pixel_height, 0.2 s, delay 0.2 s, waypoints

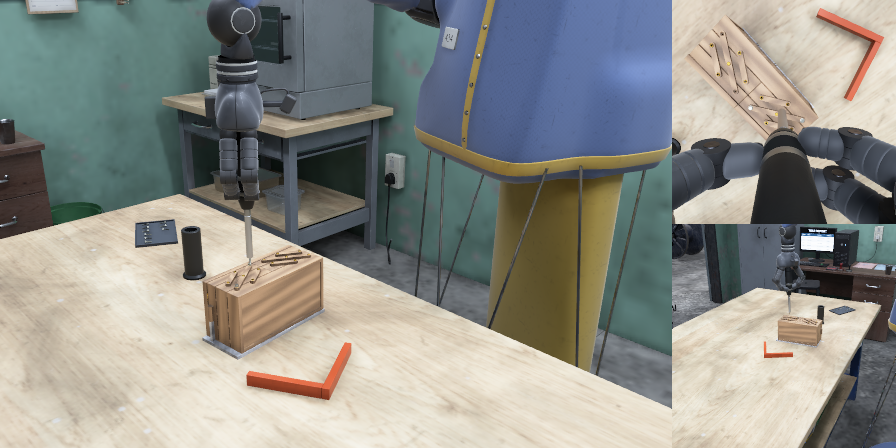R -143 326 961, 0 100 2, 6 2 -100, 16, tips 0 -24 158, 15 19 160, -15 12 159. Base. Camera 593, 0 37 93, 100 0 0

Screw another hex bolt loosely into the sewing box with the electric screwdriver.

R243194265500500500485t500513493i500487494m500493497 B500500500
